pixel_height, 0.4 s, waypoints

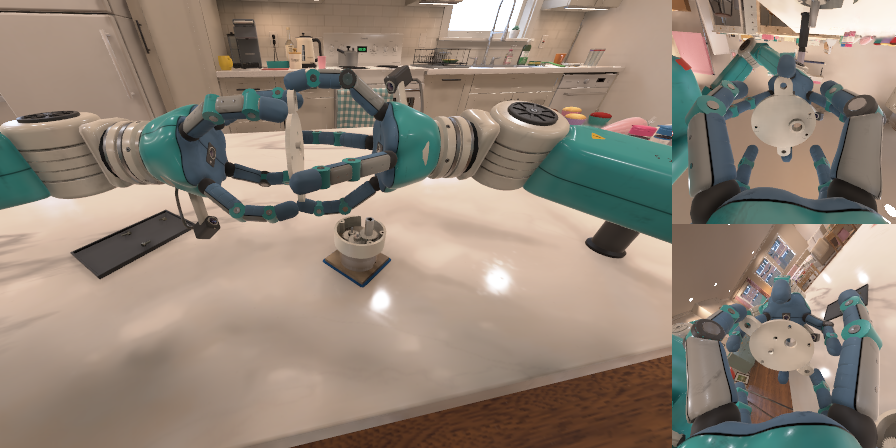R -32 79 235, -100 0 -8, 1 100 -8, 100, tips 0 -58 123, 75 0 122, 0 55 123, -84 0 118. L -46 78 232, 100 -2 -2, 3 75 66, 100, tips 0 57 123, 56 0 123, 0 -57 123, -57 0 123. Base. Head -5 35. Camera 259, 0 57 82, 100 0 0

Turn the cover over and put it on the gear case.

R302151180500500500486t500507501i500500500m500488500r499500500 L290151181499500501492t500494500i495500500m500505500r504500500 B499500500 E501500
